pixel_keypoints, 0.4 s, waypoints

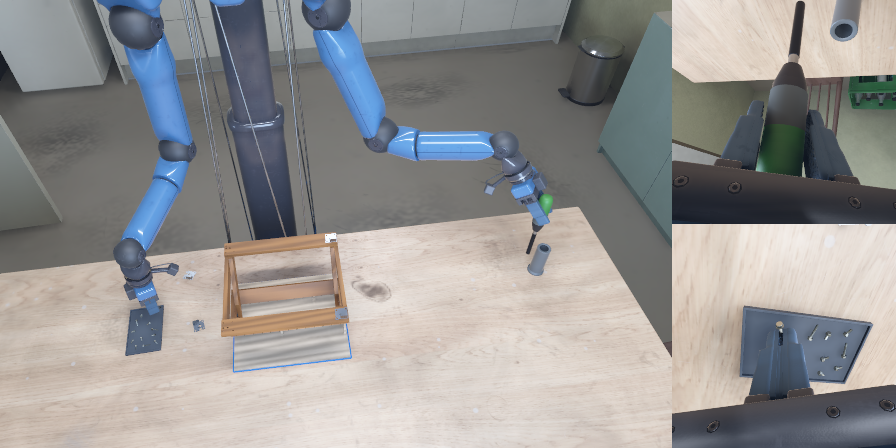R -516 238 1473, 2 73 68, 49 58 -64, 2. L 545 -24 1368, 57 77 29, 42 -58 69, 39. Base. Camera 2051, -3 -67 -74

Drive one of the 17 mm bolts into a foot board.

R298588473328619471328625474 L654438488676493475672504476 B500500500
